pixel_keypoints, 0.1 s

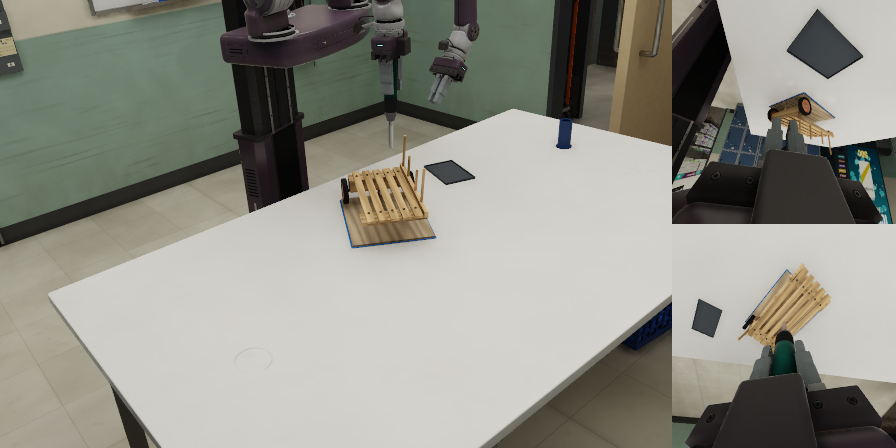R 131 -323 1511, 8 88 46, -52 43 -74, 31. L 293 -368 1895, -41 91 -2, 68 29 -67, 10. Base. Camera 794, -8 -88 -47

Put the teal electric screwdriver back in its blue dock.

R552216500558290497550297502 L614258500602314498592312502 B523544535
